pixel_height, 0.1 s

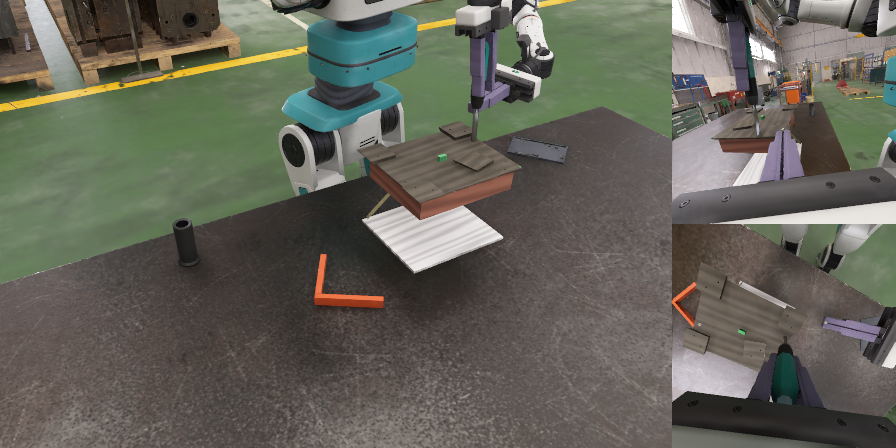R 300 491 1138, 11 99 -10, 69 -1 72, 27. L 319 588 1253, -73 14 -66, -67 0 74, 2. Base. Camera 802, 0 59 81, 100 0 0

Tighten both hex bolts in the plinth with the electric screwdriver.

R482088308500500502473 L474106214500500500498 B500500500
